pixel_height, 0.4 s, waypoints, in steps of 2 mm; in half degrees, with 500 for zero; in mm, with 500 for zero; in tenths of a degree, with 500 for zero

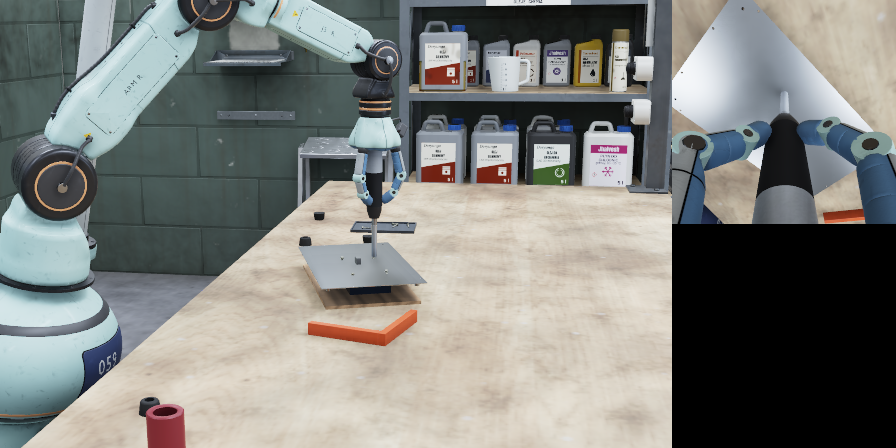R 68 324 1744, -1 100 0, 41 0 -91, 24, tips 0 -19 146, 17 10 146, -17 11 146. Base. Camera 1244, 0 21 98, 100 1 0

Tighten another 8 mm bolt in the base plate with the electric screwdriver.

R371186469500500500485t498527484i468485478m533477472 B500500500
